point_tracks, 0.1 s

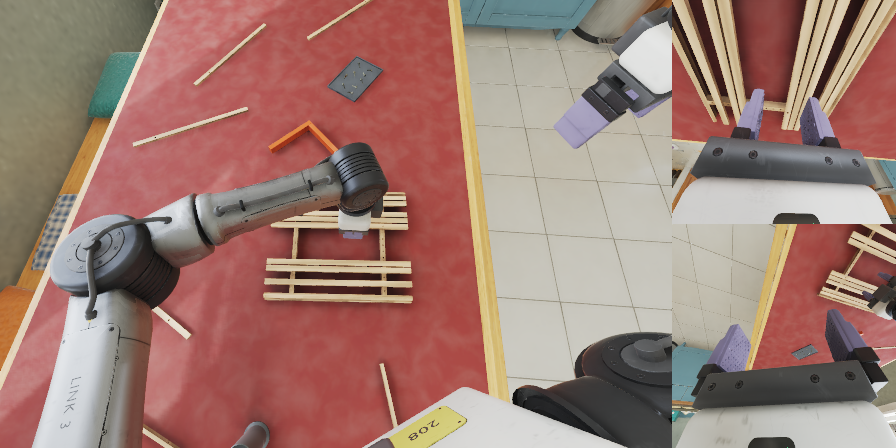R 325 -132 349, 0 36 93, -90 41 -16, 94. L 36 -6 587, 2 37 93, 7 -93 37, 47. Base. Head -26 69. Camera 638, 0 -36 -93
0: (733.4, 8.4, 0.237)
1: (640.1, 97.2, 0.358)
2: (569.4, 130.6, 0.340)
10: (355.1, 192.4, 0.476)
11: (353.5, 205.1, 0.599)
12: (351.8, 235.6, 0.575)
base: (0.000, 0.000, 0.000)
head: (-0.459, 1.200)

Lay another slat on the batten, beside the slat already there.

0: (732.9, 8.6, 0.237)
1: (639.9, 97.4, 0.358)
2: (569.1, 130.8, 0.340)
10: (325.0, 200.5, 0.466)
11: (331.2, 211.7, 0.590)
12: (326.3, 244.2, 0.564)
